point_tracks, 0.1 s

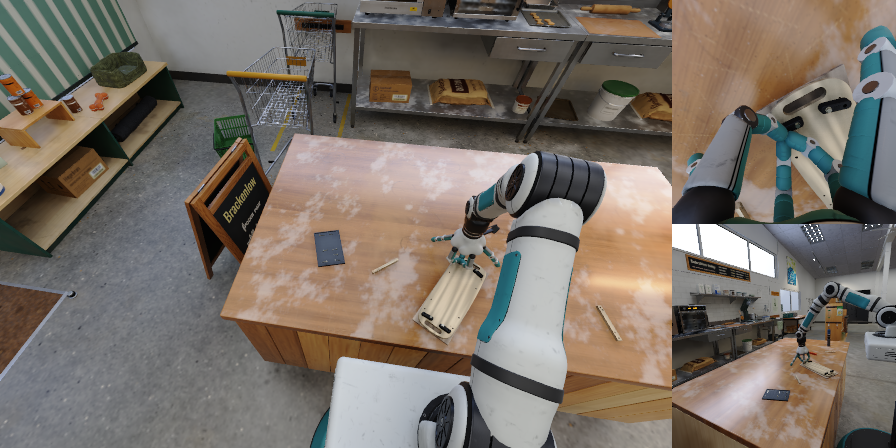R 429 126 1012, 8 67 74, -54 65 -53, 0, tips 0 -7 132, 108 -35 133, 6 7 133, -5 7 132, -109 -36 132. Base. Camera 900, 0 -62 -78
0: (468.6, 237.5, 0.923)
1: (460.4, 257.4, 1.017)
2: (458.6, 261.6, 1.007)
3: (0.000, -0.007, 0.132)
4: (0.108, -0.035, 0.133)
5: (0.006, 0.007, 0.133)
6: (-0.005, 0.007, 0.132)
7: (-0.109, -0.036, 0.132)
base: (0.000, 0.000, 0.000)

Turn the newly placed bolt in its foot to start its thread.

0: (468.6, 237.4, 0.923)
1: (461.2, 257.7, 1.016)
2: (458.5, 261.4, 1.007)
4: (0.106, -0.034, 0.135)
5: (0.004, 0.006, 0.131)
6: (-0.004, 0.006, 0.131)
7: (-0.109, -0.036, 0.133)
